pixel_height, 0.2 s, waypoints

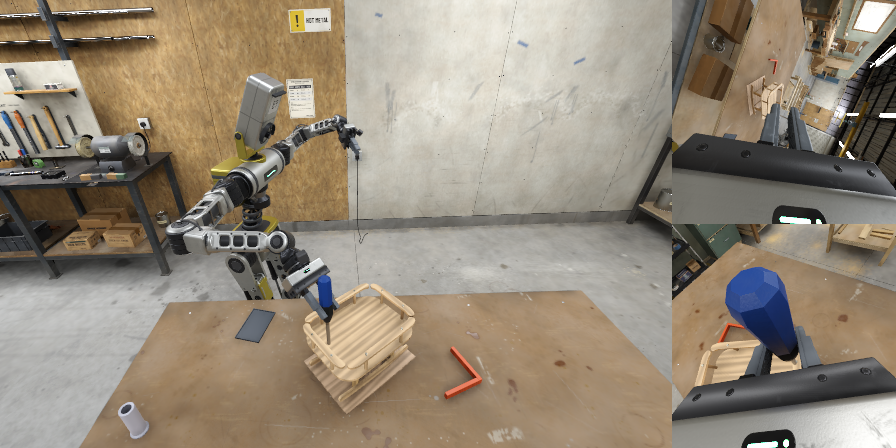R -41 581 571, 57 61 -55, -70 0 -71, 32. L 78 454 1422, 37 42 -83, 17 -91 -39, 13. Base. Camera 944, -2 51 86, 100 4 0

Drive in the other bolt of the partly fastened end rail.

R330314354499501500490 L356149490 B500500500
